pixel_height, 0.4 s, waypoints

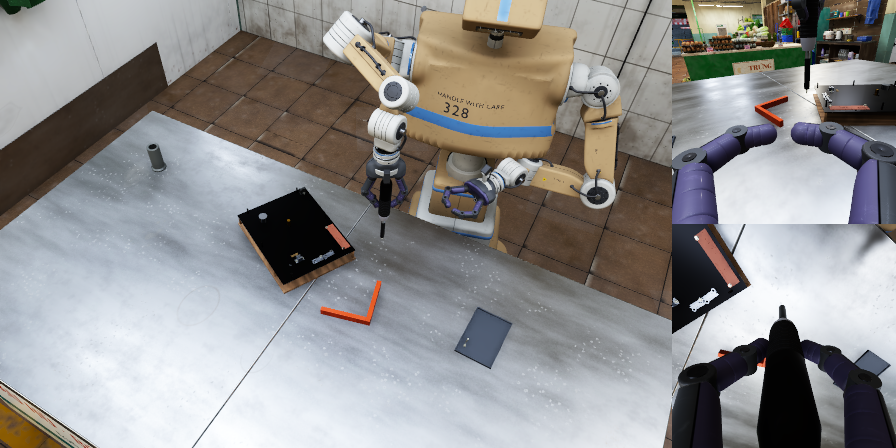R 117 1020 968, 3 100 -3, 100 -3 0, 22, tips 0 -19 145, 0 19 146. L 300 1121 1037, -82 4 -57, -57 0 82, 10, tips 0 14 130, 0 -13 131. Base. Camera 1270, 0 75 66, 100 0 0

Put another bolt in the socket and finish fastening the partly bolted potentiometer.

R354209238501519501485t500528486i500458475 L450207150500500501501t500500500i500500500 B500500501
